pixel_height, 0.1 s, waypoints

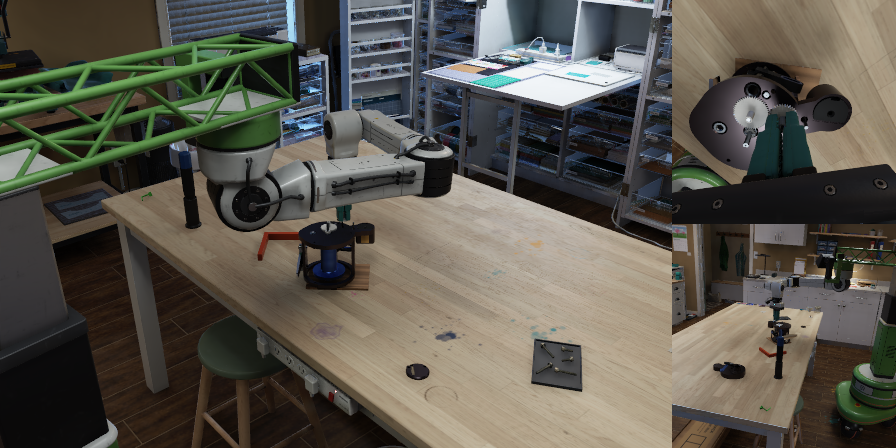R 1 730 1531, 0 100 0, 97 0 24, 7. Base. Camera 896, -1 44 90, 100 2 0

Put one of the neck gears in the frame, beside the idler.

R342217156500501500497 B500500500
